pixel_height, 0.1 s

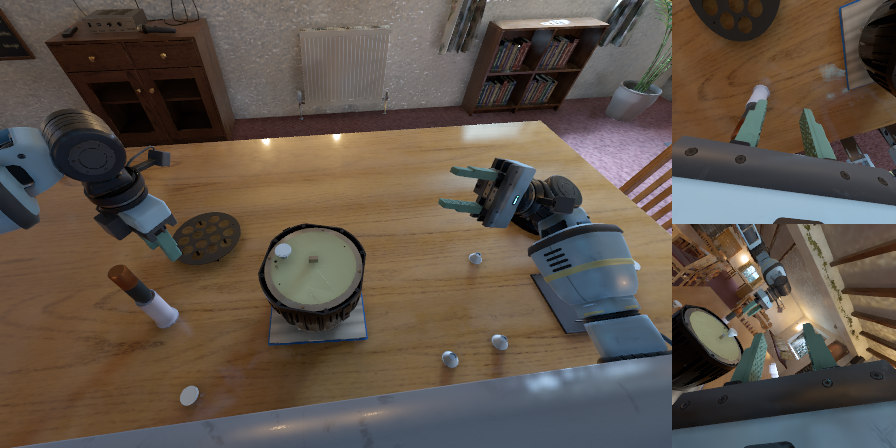R 194 317 354, -96 -25 -12, 19 -91 37, 46. L -305 408 301, 0 100 0, 87 0 -49, 42. Base. Camera 629, 0 75 66, 100 0 0

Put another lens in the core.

L162246221500500500500 B506494500
